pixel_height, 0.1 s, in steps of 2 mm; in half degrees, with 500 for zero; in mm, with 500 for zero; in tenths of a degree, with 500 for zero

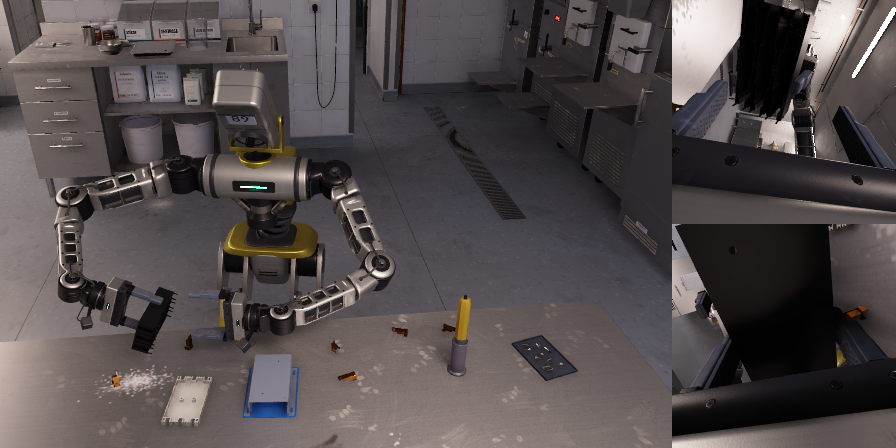R -451 960 1251, 94 34 -9, -34 94 2, 84. L -337 941 1228, -100 0 9, 0 -100 0, 106. Base. Camera 1864, 0 49 87, 100 0 0

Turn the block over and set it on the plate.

R168308457499500477490 L196313462 B500500500
